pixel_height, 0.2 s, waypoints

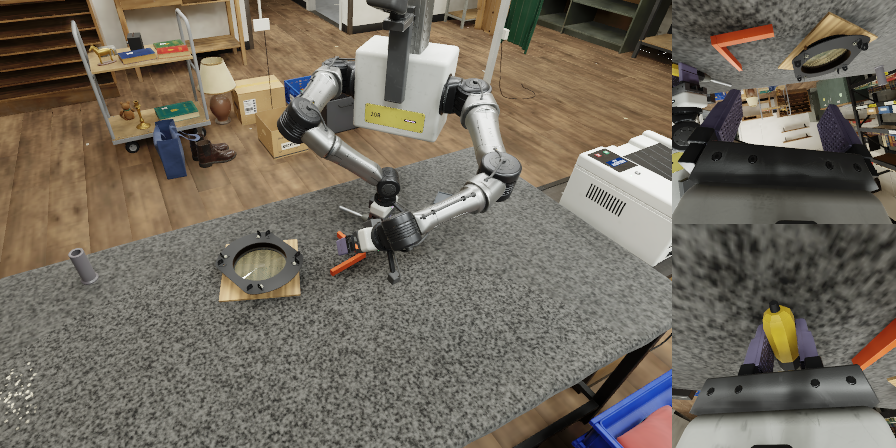R 154 917 1083, -5 100 4, -56 1 -83, 29. L 60 747 796, -51 71 48, -84 -30 -45, 94. Base. Camera 942, 0 65 76, 100 0 0

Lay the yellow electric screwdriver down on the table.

R380225019500500500471 L357245195 B500500500
